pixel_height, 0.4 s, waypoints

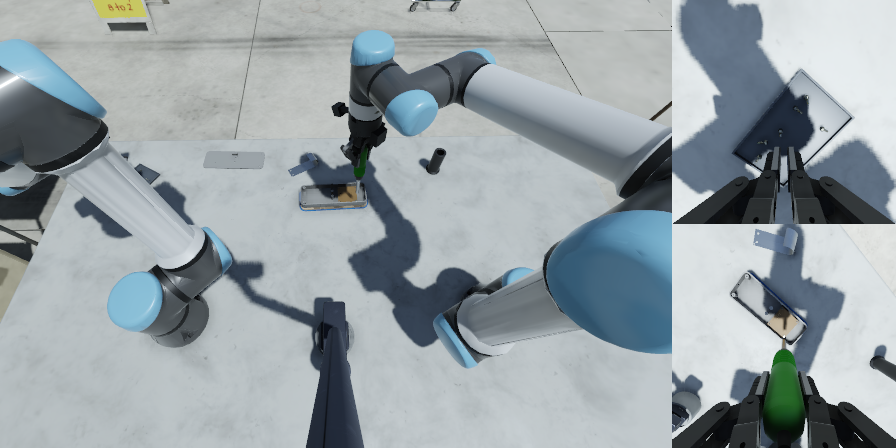R 65 603 513, 0 100 0, 71 0 70, 31. L -698 783 582, 1 100 0, 98 -1 19, 7. Camera 845, 0 89 46, 100 0 0

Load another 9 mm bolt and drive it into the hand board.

R360154243500499500490 L120177053500500501501
